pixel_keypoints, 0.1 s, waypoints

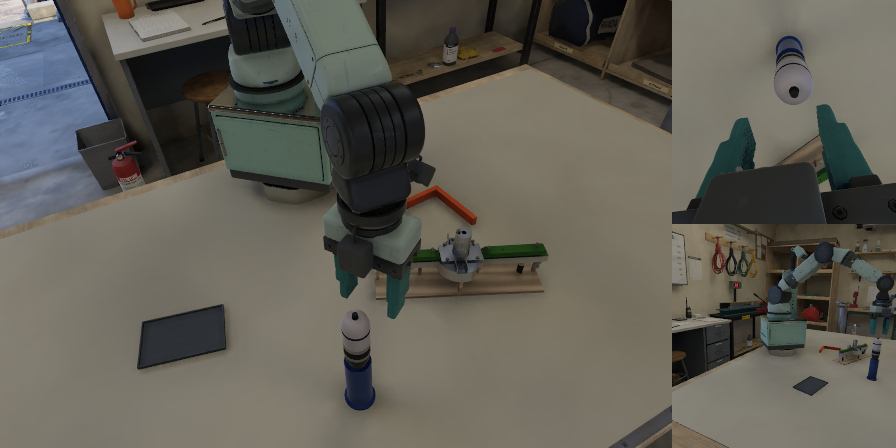R 44 85 547, 6 75 66, -85 -31 43, 54. Camera 670, -7 -73 -68

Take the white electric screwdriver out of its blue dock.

R515515491546640495494604496
